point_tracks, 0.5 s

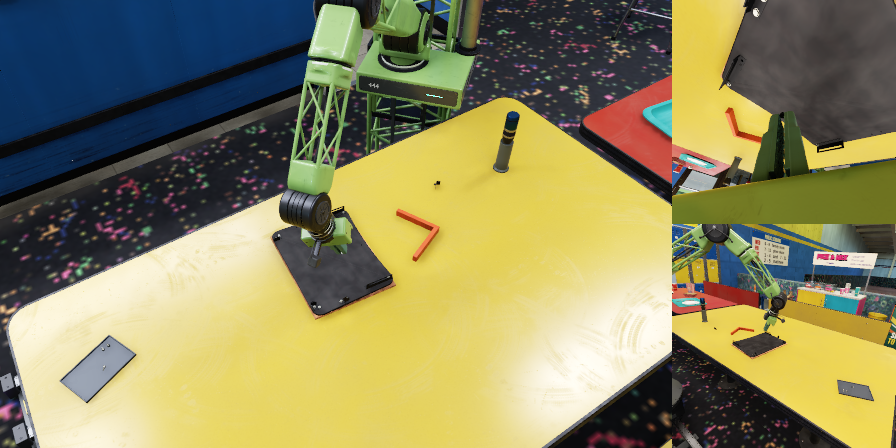R 18 69 1468, 35 43 83, -93 10 34, 5. Base. Camera 1971, -3 -68 -73
0: (324.8, 230.5, 1.367)
1: (346.6, 249.7, 1.463)
2: (337.5, 250.6, 1.472)
base: (0.000, 0.000, 0.000)

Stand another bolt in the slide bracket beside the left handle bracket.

0: (344.0, 232.7, 1.367)
1: (357.8, 260.2, 1.458)
2: (350.0, 262.3, 1.459)
